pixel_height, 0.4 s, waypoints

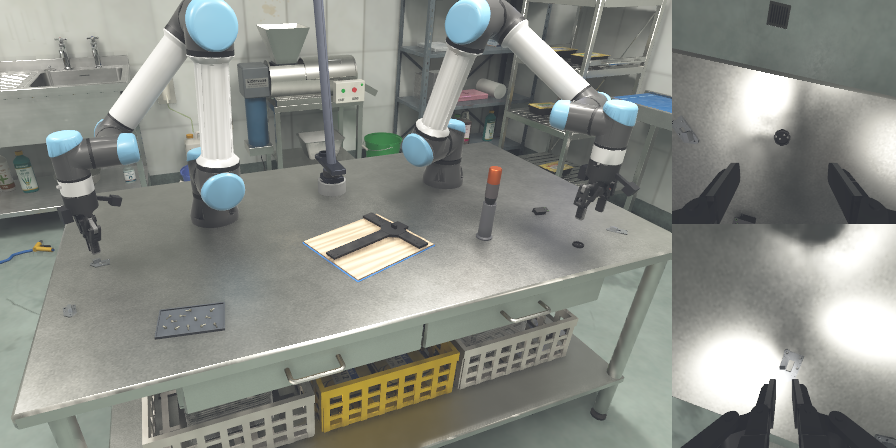R -641 637 1067, 0 100 0, 71 0 -71, 17. L 699 585 1153, -1 100 1, -85 0 -53, 85. Camera 700, 0 48 88, 100 0 0

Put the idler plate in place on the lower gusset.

R094252032500499500499 L589210116500500500500
